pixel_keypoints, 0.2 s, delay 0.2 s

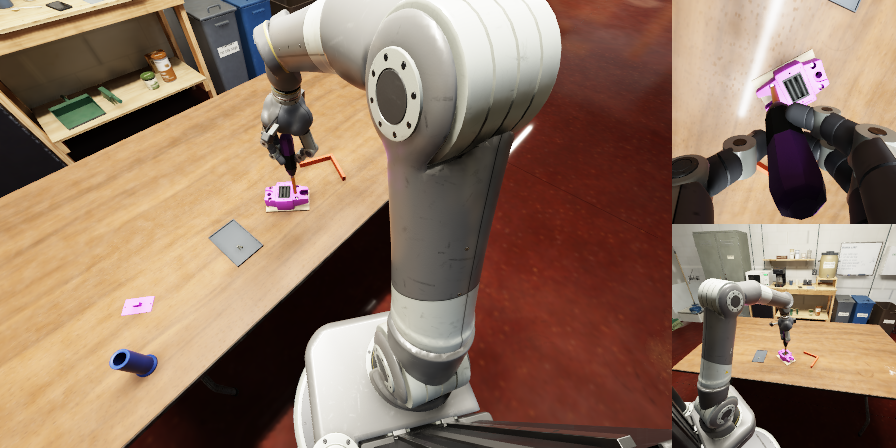R -120 -190 731, -10 45 89, -89 -43 12, 22, tips 0 -23 173, 30 10 175, 0 22 179, -30 99 175. Base. Camera 723, 0 -57 -82

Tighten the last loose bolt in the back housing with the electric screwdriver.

R451336528458392525449386522t500521491i500490496m500476490r500500500
